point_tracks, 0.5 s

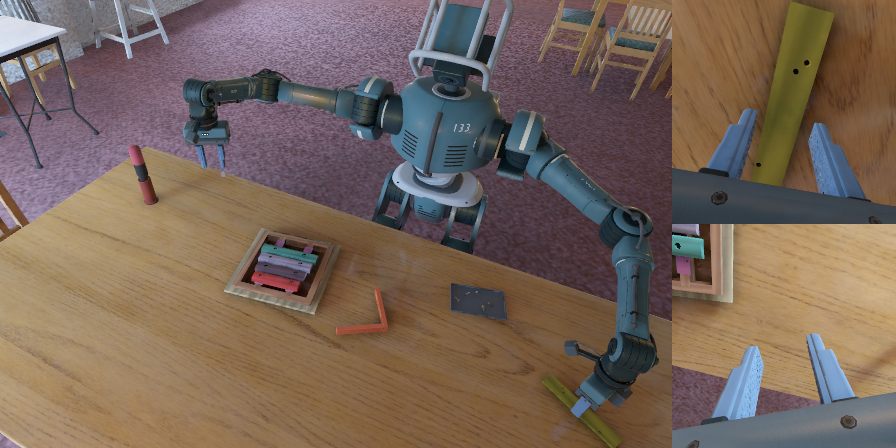R -340 -169 1206, -2 74 68, -100 4 -7, 39. L 551 398 960, -4 74 67, 83 -35 43, 46. Base. Camera 1718, 3 -74 -67
0: (204.6, 123.7, 1.125)
1: (223.3, 161.9, 1.208)
2: (201.7, 162.5, 1.204)
10: (609.1, 375.5, 0.879)
11: (592.7, 395.2, 0.974)
12: (575.3, 411.0, 0.945)
base: (0.000, 0.000, 0.000)

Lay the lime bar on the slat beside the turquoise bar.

0: (204.6, 123.8, 1.125)
1: (223.3, 161.9, 1.208)
2: (201.7, 162.6, 1.204)
10: (604.2, 379.9, 0.893)
11: (588.6, 398.9, 0.987)
12: (571.3, 414.7, 0.959)
